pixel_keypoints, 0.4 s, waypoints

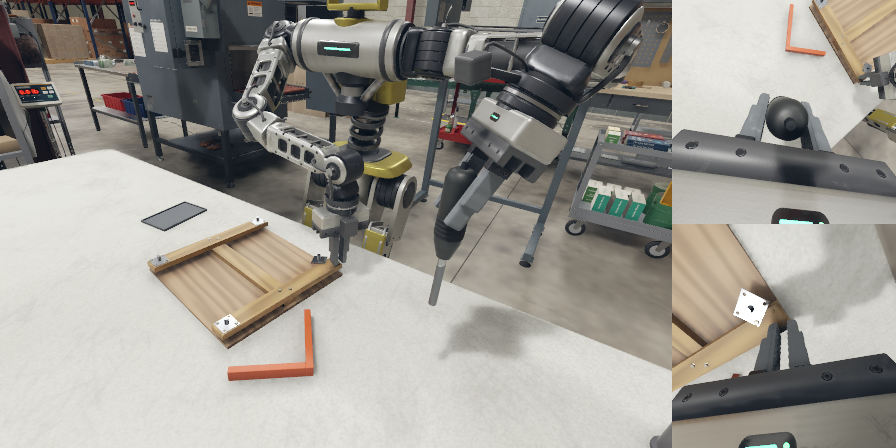R 5 74 767, -5 88 48, 88 -19 43, 10. L 136 -18 410, -46 78 44, 0 -49 87, 36. Base. Camera 481, 4 -87 -48

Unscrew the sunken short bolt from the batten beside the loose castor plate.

R504476500494551498508545502 L684337499609463489620488511 B500500500
